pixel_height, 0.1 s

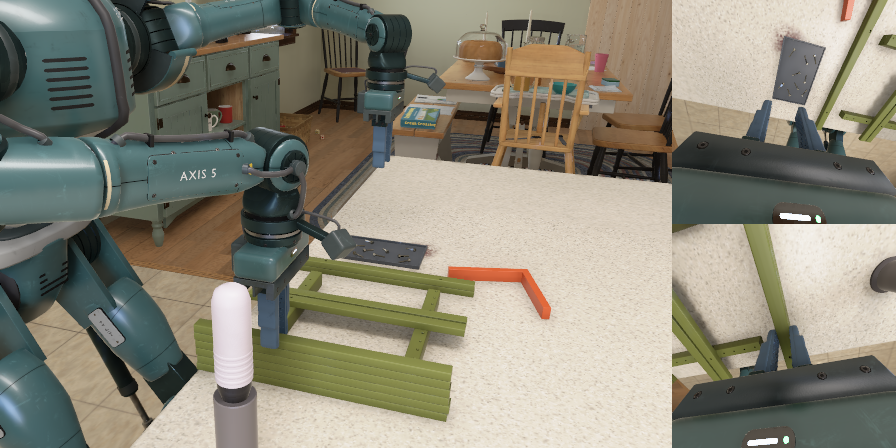R -63 381 622, 0 100 0, -29 0 -96, 17. L 87 281 1044, 0 100 0, -29 0 -96, 34. Base. Camera 452, 1 36 93, 100 -2 0

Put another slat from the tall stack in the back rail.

R274321082500500500483 L381157171
